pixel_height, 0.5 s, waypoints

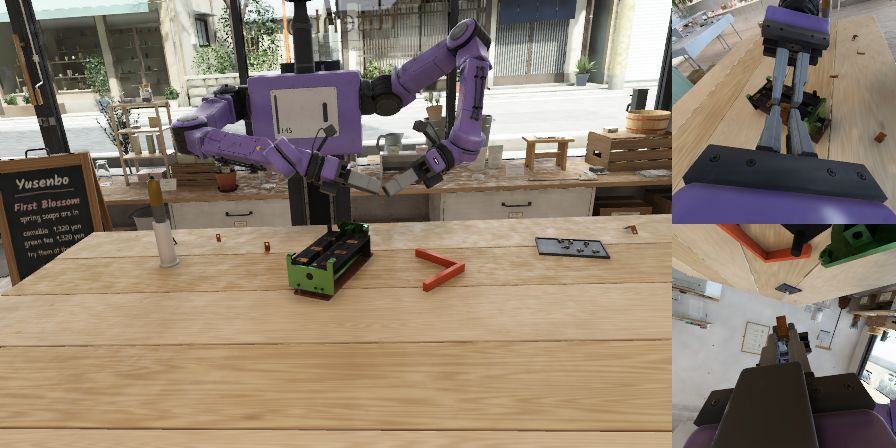R 69 290 1009, 93 37 -2, -14 41 90, 17. L 105 299 1011, -87 39 -30, -13 41 90, 13. Base. Camera 475, -2 35 94, 100 6 0

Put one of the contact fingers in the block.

R373185185500500500494 L389188176500500500498
